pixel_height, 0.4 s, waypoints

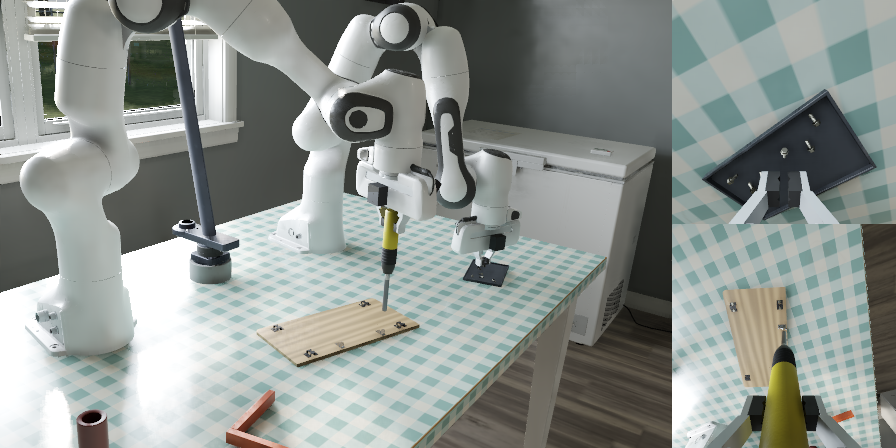R 129 389 1201, 0 100 1, 56 1 -83, 29. L 413 602 1587, 1 100 0, 86 0 51, 6. Camera 635, 2 31 95, 100 -5 0

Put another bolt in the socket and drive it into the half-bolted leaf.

R391222247500500500471 L482265017500498500502
